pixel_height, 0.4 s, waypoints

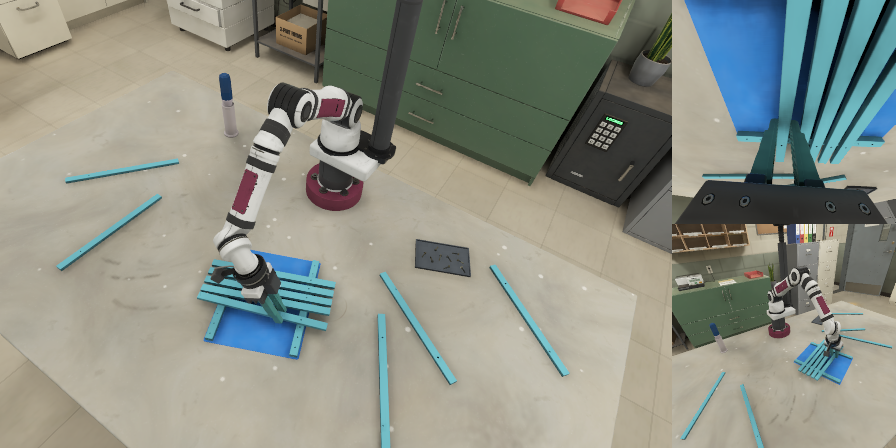R -53 874 478, 36 93 -8, 23 0 97, 17. Camera 902, 7 75 65, 100 -9 0

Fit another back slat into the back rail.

R279314026500501500483
